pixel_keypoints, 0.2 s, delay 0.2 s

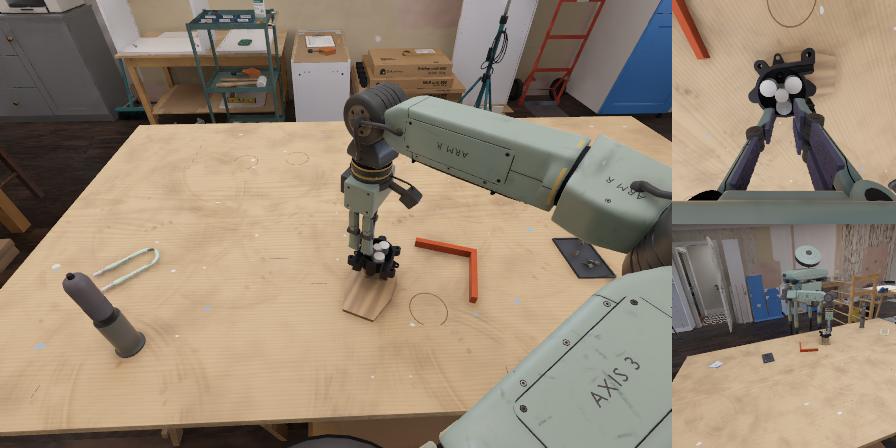R 55 26 623, 0 73 69, -51 59 -63, 23. Base. Camera 555, 0 -73 -68

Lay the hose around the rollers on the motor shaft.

R510431475513488505504535451 B500500500
